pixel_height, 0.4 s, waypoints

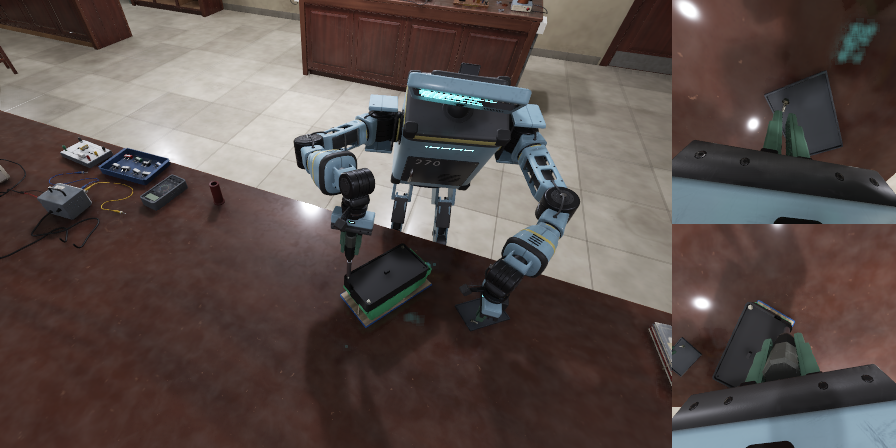R 51 748 628, -4 98 -20, -97 0 22, 29. L 464 961 538, 0 100 0, 31 0 95, 7. Base. Camera 1009, 1 72 70, 100 -1 0

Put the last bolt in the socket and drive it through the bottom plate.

R349249254500500500490 L479315048500500500501
